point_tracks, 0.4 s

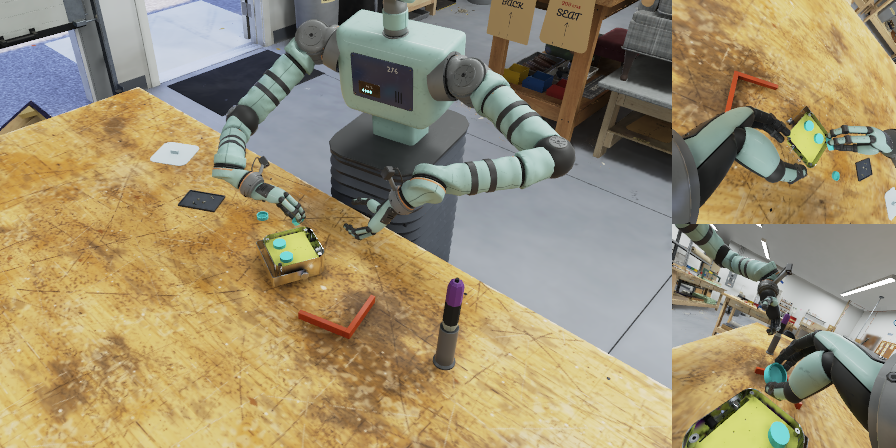R -95 -18 1457, 61 69 39, 50 5 -87, 26, tips 12 20 104, 20 58 105, 5 59 105. L 38 -21 1385, -70 -16 69, 24 -97 2, 44, tips 13 -11 105, 20 -67 105, 6 -68 105. Base. Camera 1026, 0 -79 -61
0: (262.7, 179.3, 1.410)
1: (291.2, 215.2, 1.477)
2: (299.7, 216.0, 1.437)
3: (0.012, 0.020, 0.104)
4: (0.020, 0.058, 0.105)
5: (0.005, 0.059, 0.105)
10: (392.5, 222.4, 1.302)
11: (355.3, 200.2, 1.386)
12: (348.4, 227.6, 1.384)
13: (0.013, -0.011, 0.105)
14: (0.020, -0.067, 0.105)
15: (0.006, -0.068, 0.105)
base: (0.000, 0.000, 0.000)

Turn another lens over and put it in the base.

0: (253.4, 177.9, 1.432)
1: (292.2, 209.4, 1.471)
2: (294.5, 209.3, 1.440)
3: (0.013, 0.031, 0.102)
4: (0.019, 0.054, 0.104)
5: (0.005, 0.053, 0.103)
10: (373.0, 223.2, 1.340)
11: (332.3, 192.6, 1.390)
12: (324.7, 219.3, 1.402)
13: (0.013, -0.010, 0.105)
15: (0.005, -0.067, 0.105)
